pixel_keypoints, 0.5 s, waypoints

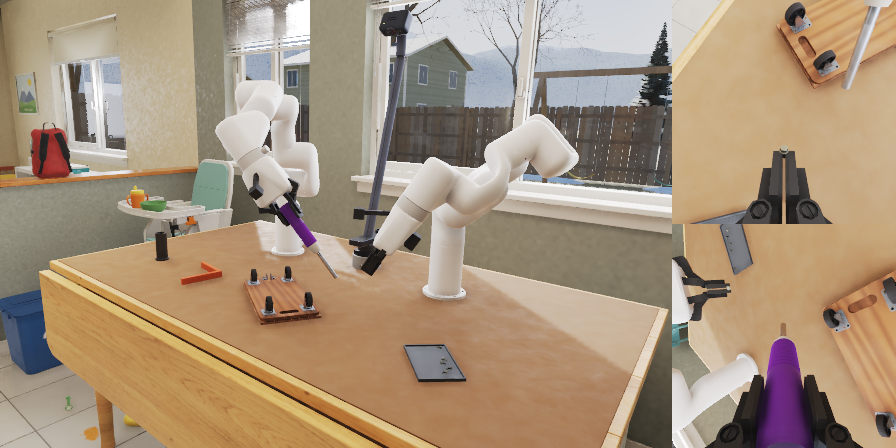R -118 -28 1206, 57 82 2, -78 54 32, 31. L 85 93 1112, -54 80 27, 17 -21 96, 2. Camera 500, 2 -98 -21

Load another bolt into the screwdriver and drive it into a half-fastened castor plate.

R434432475466487478460493470 L559544545530596544529599551
